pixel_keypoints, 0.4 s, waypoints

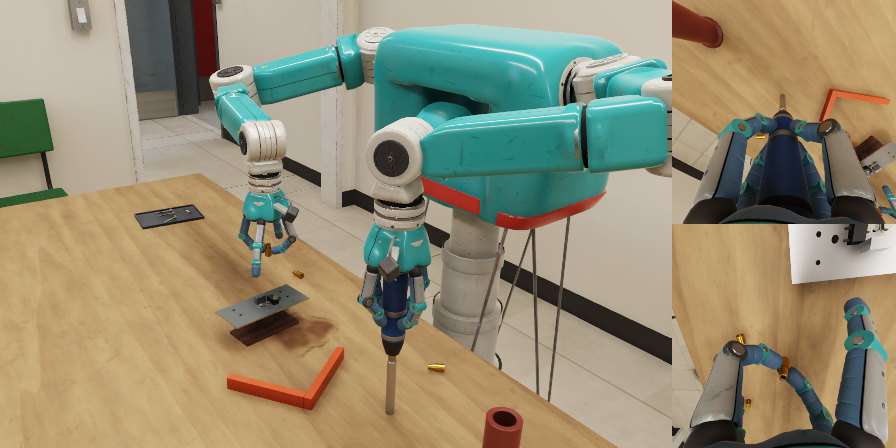R -125 54 1121, 0 92 39, -99 -6 15, 9, tips 0 -11 111, 81 0 119, 0 10 110, -81 0 119. L 73 114 768, -1 92 38, -83 20 -52, 23, tips 0 17 123, 19 0 122, 0 -19 122, -18 0 123. Base. Camera 1315, 1 -92 -38

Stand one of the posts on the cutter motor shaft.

R442468420450566424439564423t500502499i500500500m500497498r500500500 L561504501547638506565628496t500470478i460501466m499540466r541501463 B500500500
